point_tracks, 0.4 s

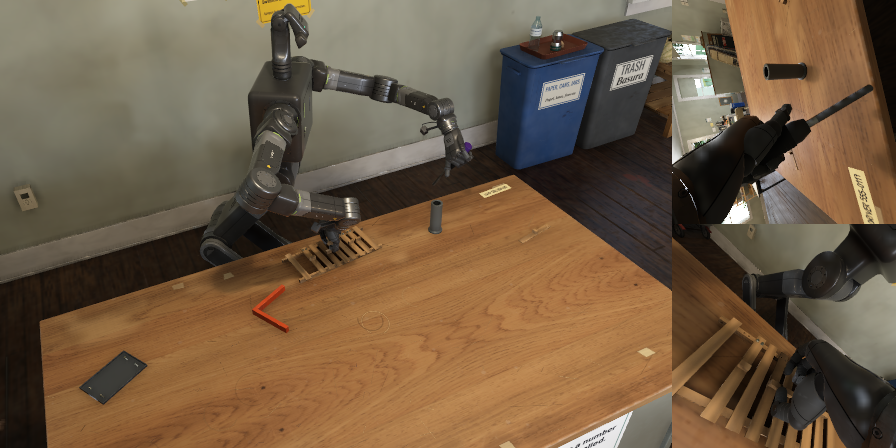R -21 74 1926, 5 80 59, -51 -49 70, 10, tips 18 29 107, 18 65 108, 7 44 74, -10 40 66, -21 39 59. L 459 -198 2063, 73 60 32, 34 -72 60, 0, tips 64 -97 79, 21 -29 72, 5 -27 62, -11 -25 57, -29 -45 74. Base. Camera 2001, -5 -80 -59
0: (326.3, 215.9, 1.855)
1: (330.7, 248.3, 1.915)
2: (326.1, 243.5, 1.937)
3: (0.018, 0.029, 0.107)
4: (0.018, 0.065, 0.108)
5: (0.007, 0.044, 0.074)
6: (-0.010, 0.040, 0.066)
7: (-0.021, 0.039, 0.059)
10: (444.2, 143.5, 2.025)
11: (468.2, 164.0, 2.069)
12: (467.0, 167.8, 2.057)
13: (0.064, -0.097, 0.079)
14: (0.021, -0.029, 0.072)
15: (0.005, -0.027, 0.062)
16: (-0.011, -0.025, 0.057)
17: (-0.029, -0.045, 0.074)
base: (0.000, 0.000, 0.000)

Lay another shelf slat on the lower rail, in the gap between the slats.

0: (326.1, 213.4, 1.848)
1: (330.5, 246.0, 1.909)
2: (325.8, 241.2, 1.930)
6: (-0.010, 0.041, 0.066)
10: (444.3, 143.3, 2.025)
11: (468.1, 163.8, 2.069)
12: (467.0, 167.7, 2.057)
13: (0.064, -0.096, 0.080)
14: (0.022, -0.029, 0.069)
15: (0.005, -0.028, 0.061)
16: (-0.011, -0.026, 0.054)
